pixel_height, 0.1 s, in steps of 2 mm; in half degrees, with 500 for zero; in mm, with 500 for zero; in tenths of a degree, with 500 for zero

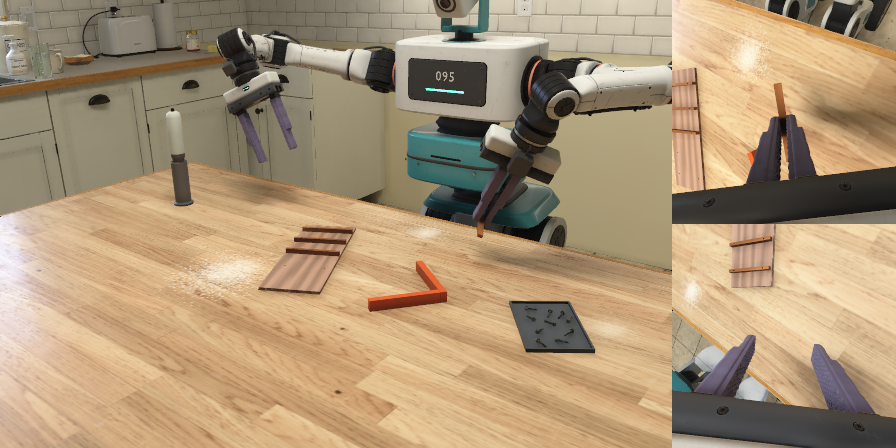R -149 373 1478, 34 90 -29, -86 42 29, 74. L 257 426 1153, -35 89 30, 92 39 -10, 8. Base. Camera 1275, -1 35 94, 100 3 0

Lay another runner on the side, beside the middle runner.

R287149455481474501530 L456206428503511514497 B500500500
